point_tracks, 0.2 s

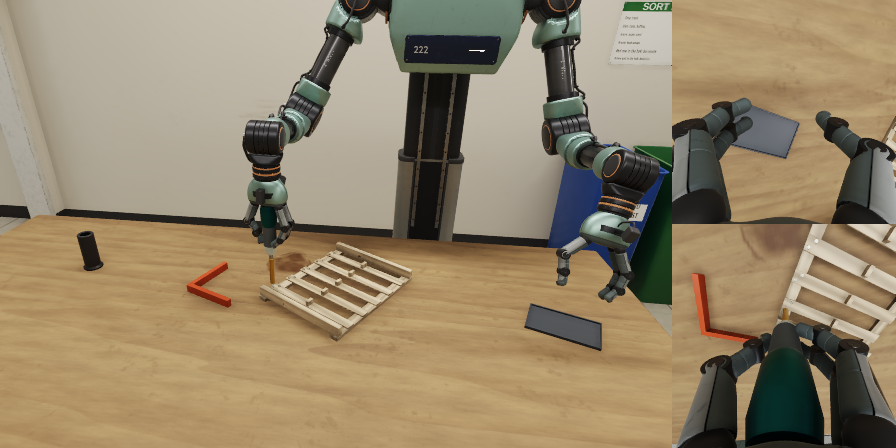R -154 33 983, -3 90 42, 97 14 -22, 21, tips 0 -20 145, 12 20 146, -12 17 146. L 487 122 836, -30 95 11, -95 -31 5, 70, tips 0 44 144, 12 -43 145, -12 -43 145. Base. Camera 605, 1 -90 -43
0: (266.2, 188.4, 0.932)
1: (259.8, 236.1, 0.988)
2: (276.4, 238.7, 0.979)
3: (0.000, -0.020, 0.145)
4: (0.012, 0.020, 0.146)
5: (-0.012, 0.017, 0.146)
10: (606.6, 227.2, 0.823)
11: (561.5, 278.2, 0.839)
12: (606.9, 292.6, 0.834)
13: (0.000, 0.044, 0.144)
14: (0.012, -0.043, 0.145)
15: (-0.012, -0.043, 0.145)
base: (0.000, 0.000, 0.000)

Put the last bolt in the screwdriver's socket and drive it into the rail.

0: (266.9, 188.0, 0.935)
1: (263.4, 236.1, 0.989)
2: (274.1, 237.8, 0.983)
3: (0.000, 0.003, 0.136)
4: (0.012, 0.001, 0.139)
5: (-0.012, 0.003, 0.140)
10: (606.8, 227.2, 0.824)
11: (561.6, 278.1, 0.839)
12: (607.0, 292.6, 0.834)
13: (0.000, 0.045, 0.144)
